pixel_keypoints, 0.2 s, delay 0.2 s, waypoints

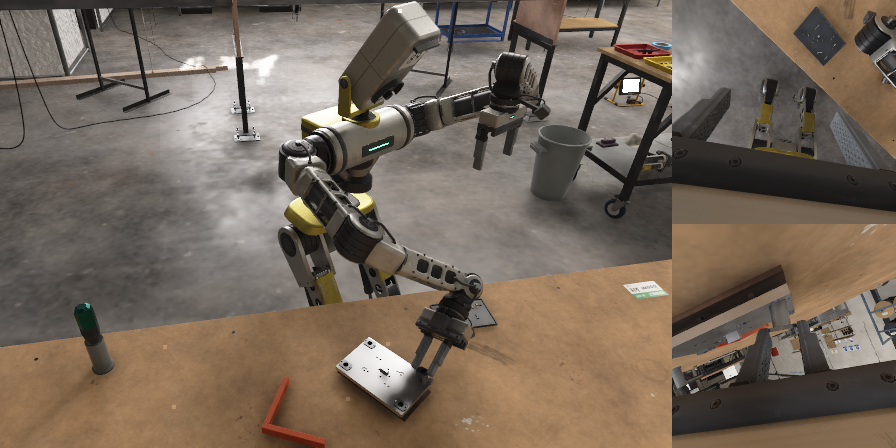R 190 308 1076, -52 79 -33, 74 21 -64, 29. L 371 -158 1175, -1 83 56, -76 36 -55, 110. Base. Camera 925, 2 -82 -57

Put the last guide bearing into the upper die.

R615644496584709490591717509 L665326500 B500500499
